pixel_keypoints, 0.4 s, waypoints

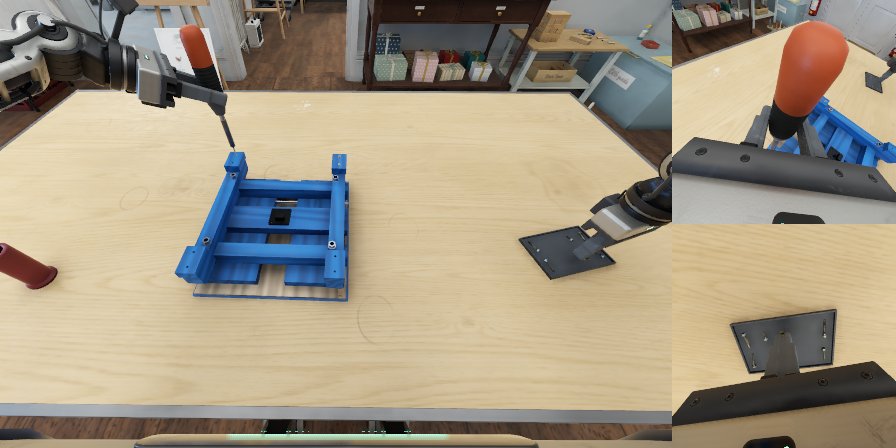R 475 53 498, 0 62 79, -95 25 -19, 0. L -223 -244 485, 75 -4 66, 50 68 -54, 36. Base. Head 0 52. Camera 457, 0 -62 -79

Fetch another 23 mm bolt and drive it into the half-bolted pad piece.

R801481506749539506739544504 L300269498383310504377296493
